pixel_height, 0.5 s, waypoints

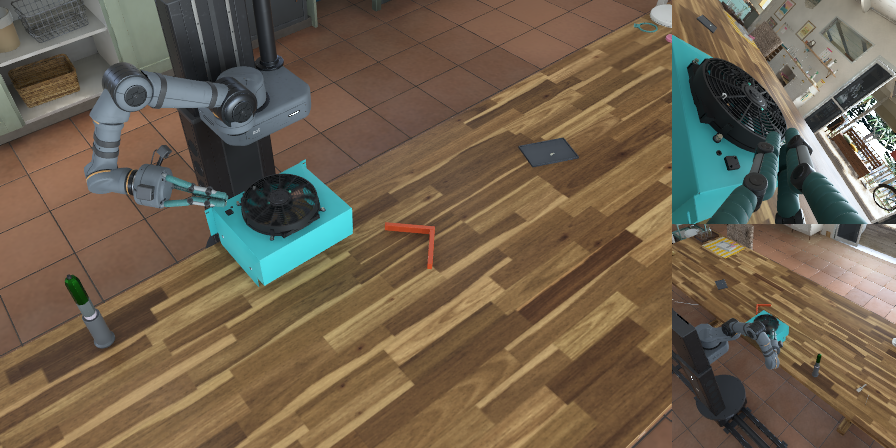R -314 1003 1050, 98 11 -18, 11 -99 -2, 8. Base. Camera 1205, -3 72 69, 100 4 0

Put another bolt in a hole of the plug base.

R221198197500500500498 B500500500
